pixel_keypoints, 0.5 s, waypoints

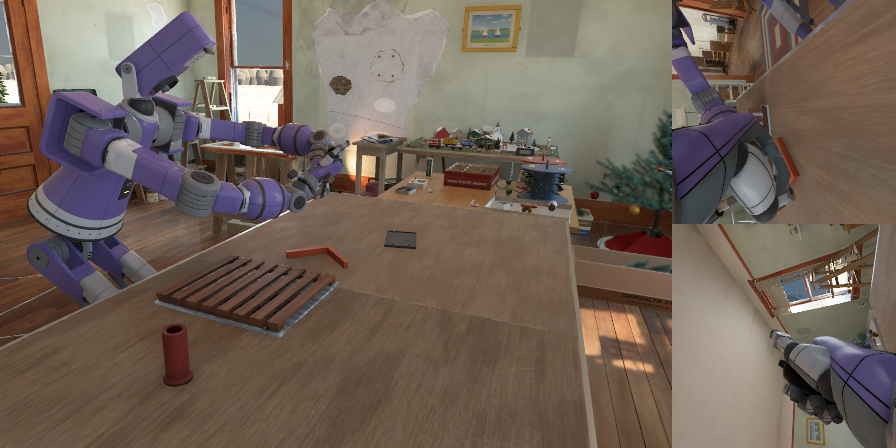R -15 -252 1410, 4 -92 38, 100 6 3, 0, tips 67 95 79, 21 34 77, 6 29 63, -11 28 59. L -43 -84 1509, 49 80 -34, 83 -30 48, 0, tips 19 -41 106, 19 -51 108, 7 -45 63, -10 -43 56. Base. Camera 1237, 2 -96 -29

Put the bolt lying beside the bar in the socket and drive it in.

R492427500491374500497375500t497501500i500500497m500502498r500501498 L462422491489456504483462498t502483487i503512492m500501501r500500500 B500500500
